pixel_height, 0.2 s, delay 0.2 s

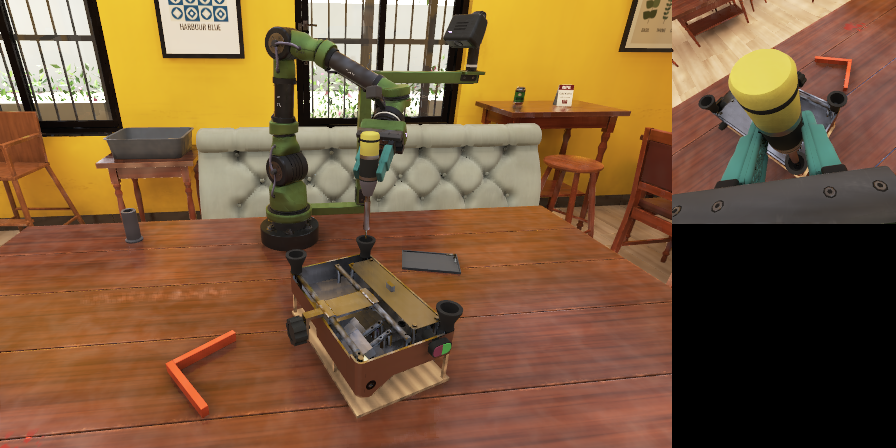R 69 237 773, -31 57 -76, -92 0 38, 37. Camera 535, 0 42 91, 100 -1 0

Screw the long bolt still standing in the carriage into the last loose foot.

R368182274500500500491
